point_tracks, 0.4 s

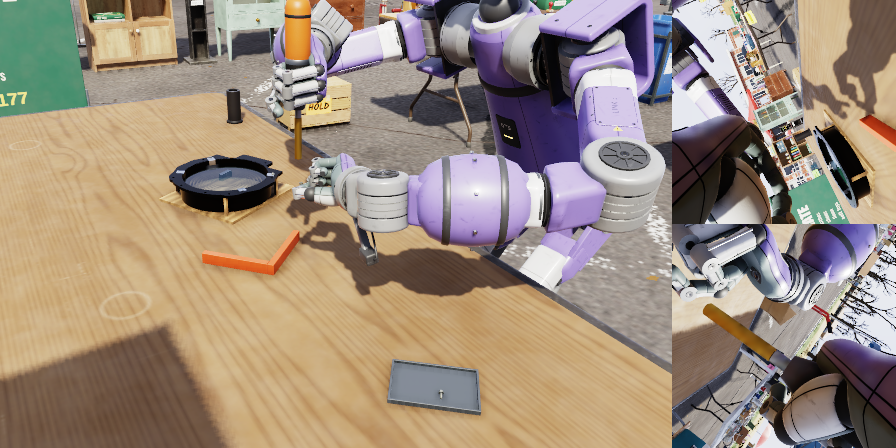R -103 -175 829, -78 40 -49, 63 52 -57, 0, tips 35 63 103, 20 36 71, 5 33 72, -9 29 68. L -62 -59 942, -88 -1 48, -44 40 -80, 0, tips 18 -40 106, 19 -53 107, 7 -44 69, -10 -41 61. Base. Camera 531, 2 -89 -45
0: (328.2, 73.1, 0.887)
1: (256.8, 94.1, 0.834)
2: (264.9, 99.9, 0.823)
3: (0.035, 0.063, 0.103)
4: (0.020, 0.036, 0.071)
5: (0.005, 0.033, 0.072)
6: (-0.009, 0.029, 0.068)
10: (364.3, 183.9, 0.884)
11: (292.8, 188.0, 0.934)
12: (299.0, 183.5, 0.950)
13: (0.018, -0.040, 0.106)
14: (0.019, -0.053, 0.107)
15: (0.007, -0.044, 0.069)
16: (-0.010, -0.041, 0.061)
base: (0.000, 0.000, 0.000)

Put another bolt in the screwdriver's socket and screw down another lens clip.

0: (330.1, 94.8, 0.907)
1: (260.8, 117.4, 0.855)
2: (268.7, 123.3, 0.844)
3: (0.034, 0.065, 0.102)
4: (0.021, 0.044, 0.055)
5: (0.006, 0.043, 0.058)
6: (-0.010, 0.040, 0.051)
10: (364.4, 183.7, 0.885)
11: (292.9, 187.8, 0.934)
12: (299.1, 183.4, 0.950)
13: (0.018, -0.040, 0.105)
